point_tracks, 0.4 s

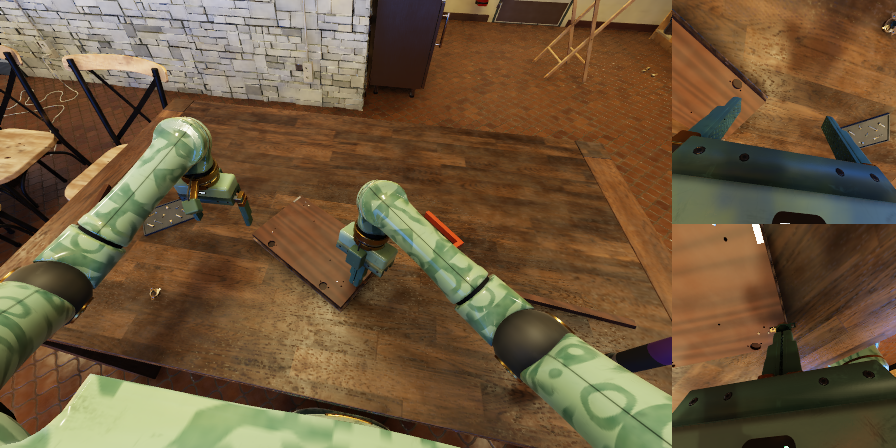R 45 120 613, -16 75 64, 76 50 -40, 1. L -261 -16 645, 0 61 80, -99 -10 7, 110. Base. Camera 1396, 0 -61 -79
0: (368.1, 238.6, 0.536)
1: (351.5, 274.9, 0.617)
2: (359.0, 280.5, 0.609)
10: (202.8, 178.0, 0.549)
11: (195.4, 213.3, 0.649)
12: (249.5, 218.9, 0.640)
base: (0.000, 0.000, 0.000)

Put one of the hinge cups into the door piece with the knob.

0: (331.2, 242.2, 0.544)
1: (319.0, 277.1, 0.625)
2: (326.6, 283.1, 0.616)
10: (202.8, 177.9, 0.549)
11: (195.4, 213.3, 0.649)
12: (249.5, 218.9, 0.639)
